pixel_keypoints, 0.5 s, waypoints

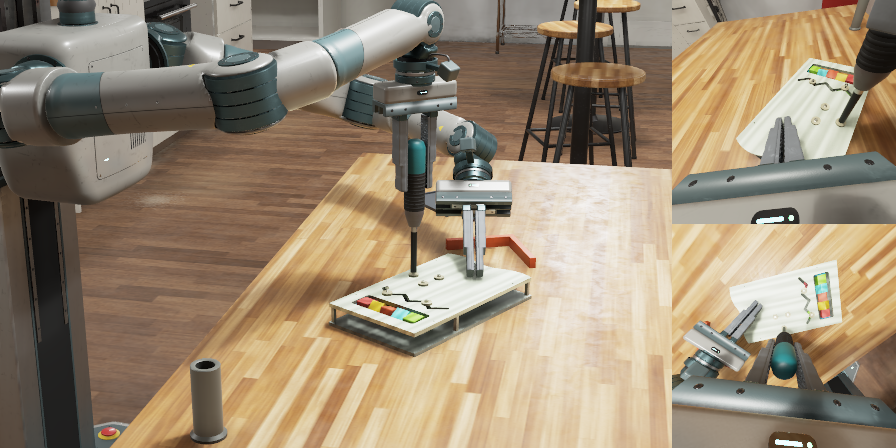R 127 -69 1825, 1 95 32, -91 14 -40, 35. L 231 73 1859, -5 83 -56, -100 -1 7, 4. Base. Camera 720, -1 -95 -32

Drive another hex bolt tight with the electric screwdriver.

R577334501582440497571442505 L636478500628567501645567501 B500500500
